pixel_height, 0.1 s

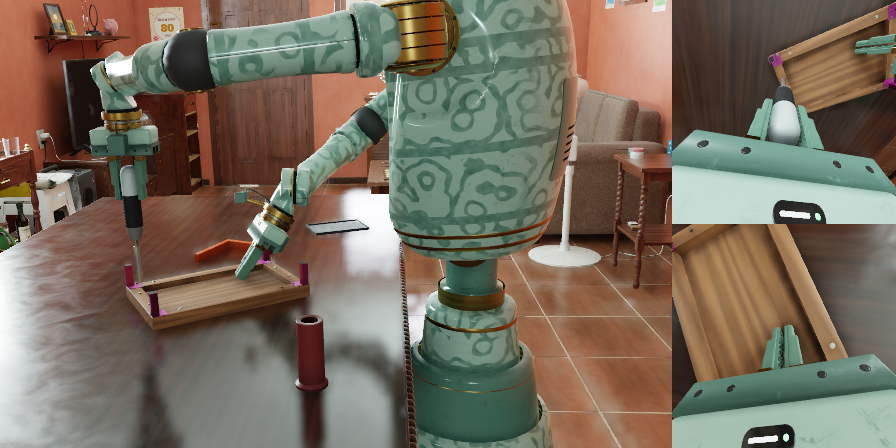R -207 457 1355, -55 81 -19, -31 1 95, 4. L -388 260 1251, 0 100 2, 100 0 -7, 32. Base. Camera 483, -1 26 97, 100 3 0

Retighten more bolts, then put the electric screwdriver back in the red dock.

R242273023500500500503 L130191223500500500491 B500500500
